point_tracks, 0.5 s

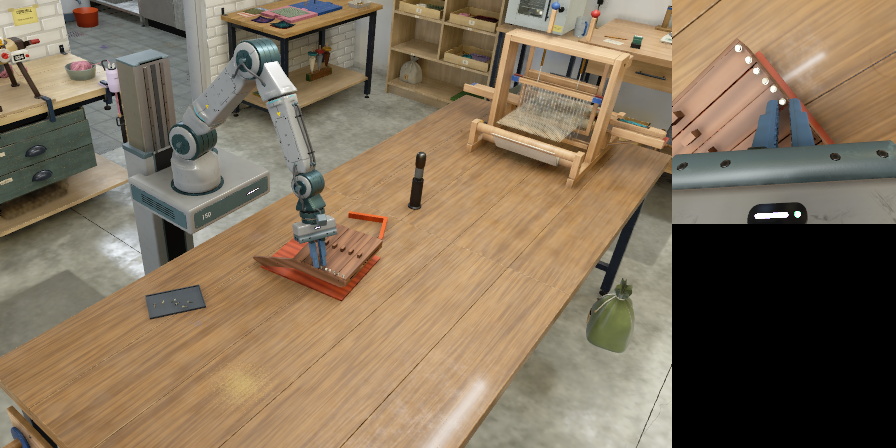R -46 105 1665, 13 95 29, -91 23 -35, 11. Base. Camera 1863, 4 -83 -55
0: (312.5, 219.9, 1.630)
1: (323.7, 259.6, 1.670)
2: (313.4, 262.5, 1.659)
base: (0.000, 0.000, 0.000)

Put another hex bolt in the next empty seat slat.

0: (310.9, 215.8, 1.619)
1: (321.0, 255.4, 1.664)
2: (310.5, 257.9, 1.654)
